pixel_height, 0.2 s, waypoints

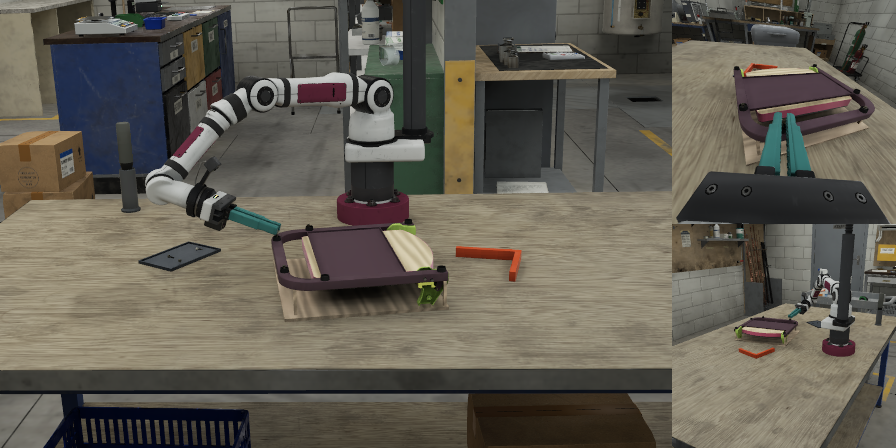R -139 540 1737, 92 30 -25, -26 0 -97, 6. Camera 635, -1 29 96, 100 3 0

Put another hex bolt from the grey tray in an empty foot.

R272227093500500500494
